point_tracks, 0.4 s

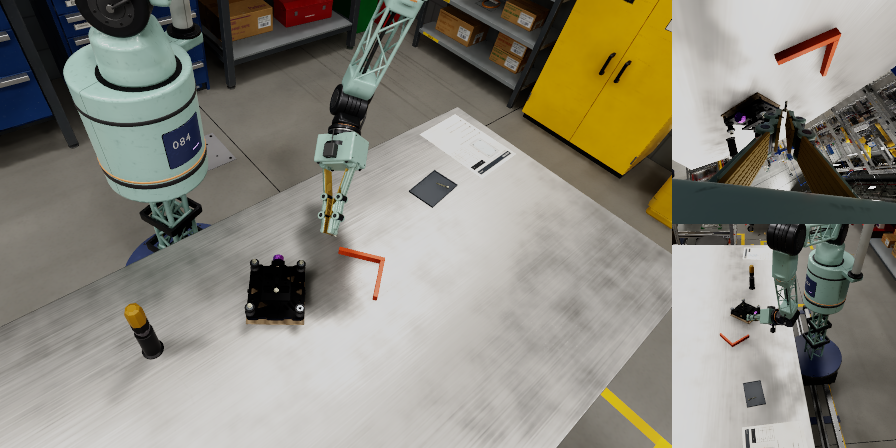R -16 4 1153, -15 98 -14, 83 5 -56, 8. Base. Camera 1011, 9 -64 -76
0: (335.9, 180.1, 1.169)
1: (324.6, 224.2, 1.161)
2: (333.3, 224.8, 1.145)
base: (0.000, 0.000, 0.000)

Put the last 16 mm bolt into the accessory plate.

0: (320.9, 188.6, 1.160)
1: (310.7, 232.0, 1.128)
2: (318.0, 232.3, 1.121)
